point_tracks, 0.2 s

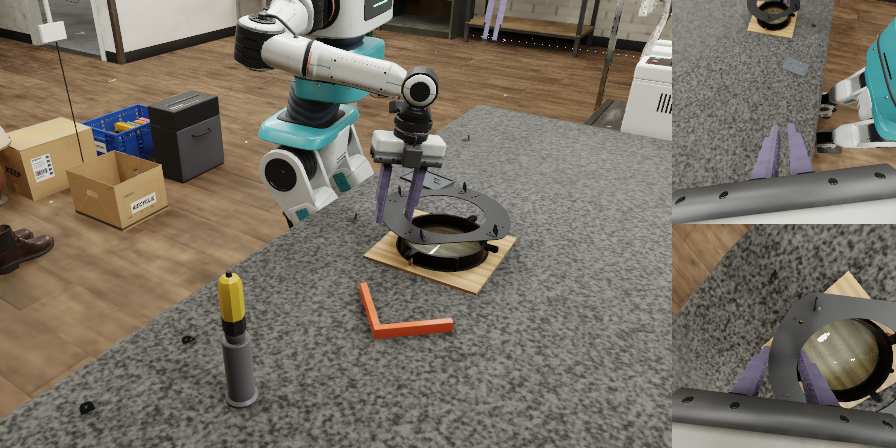R 112 -15 1163, -14 87 47, 98 6 18, 48. L 416 -506 1610, -21 98 2, -96 -21 18, 14. Base. Camera 1400, 0 -87 -49
0: (404.4, 158.6, 1.106)
1: (375.6, 214.1, 1.157)
2: (409.1, 216.3, 1.169)
10: (498.4, -8.0, 1.607)
11: (482.7, 34.9, 1.613)
12: (495.2, 36.8, 1.607)
base: (0.000, 0.000, 0.000)

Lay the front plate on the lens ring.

0: (404.0, 159.0, 1.107)
1: (378.5, 214.9, 1.159)
2: (407.2, 216.5, 1.168)
10: (498.3, -8.0, 1.608)
11: (482.6, 34.9, 1.614)
12: (495.1, 36.8, 1.608)
